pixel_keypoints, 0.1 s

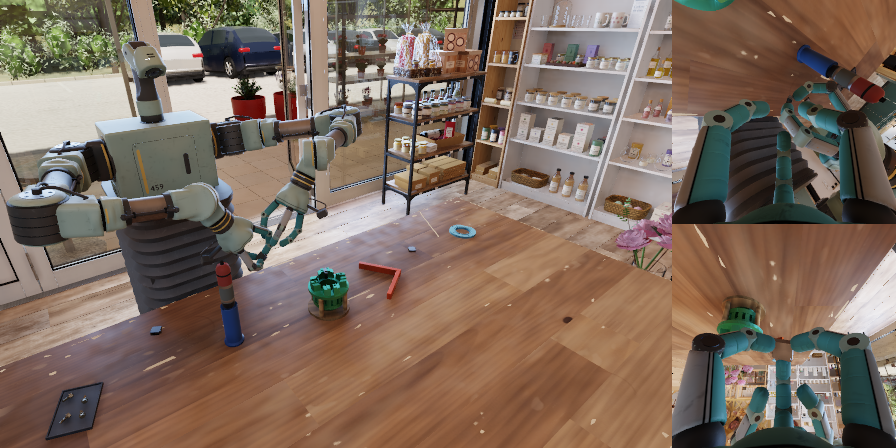R -191 88 1032, 46 58 67, -17 -68 71, 20, tips 0 -19 132, 16 8 132, -16 8 132. L -158 37 1029, -44 89 8, 13 16 -98, 39, tips 0 27 147, 24 -13 147, -24 -14 147. Base. Camera 1460, -1 -89 -46

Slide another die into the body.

R396510500426555505425544495t500512491i488492492m515492488 L457459499438524505437518497t500499500i500500500m500500500
